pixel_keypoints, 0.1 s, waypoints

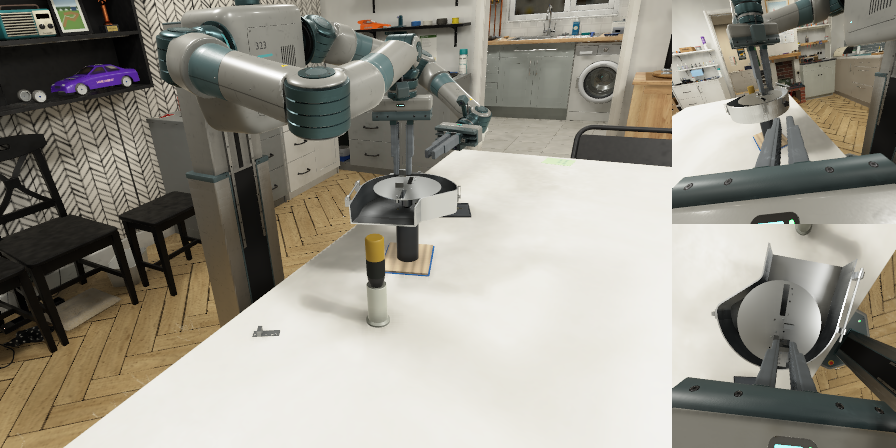R 158 -131 1068, 7 91 42, -96 -5 27, 17. L 265 -195 1247, -66 48 -57, -73 -24 64, 10. Base. Camera 563, -8 -91 -42

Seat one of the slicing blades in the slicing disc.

R575348499579424502571424498 L617369500590392500599394500 B500500500
